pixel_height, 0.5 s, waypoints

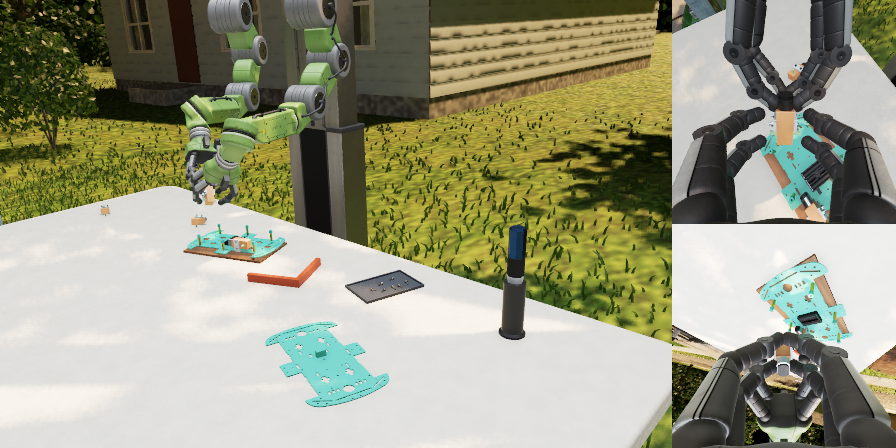R -378 398 1484, 16 74 -66, 85 24 47, 0, tips 18 -5 146, 18 5 146, -18 11 146, -18 -13 146. L -361 408 1444, -48 71 52, 85 24 46, 42, tips 18 29 147, 18 -29 147, -18 -29 147, -18 30 147. Base. Camera 550, -2 33 94, 100 5 0

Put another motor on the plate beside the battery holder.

R205186153t500514493i500478488m500478489r500522489 L208195139500500500493t500495500i500505500m500505500r500495500 B500500500
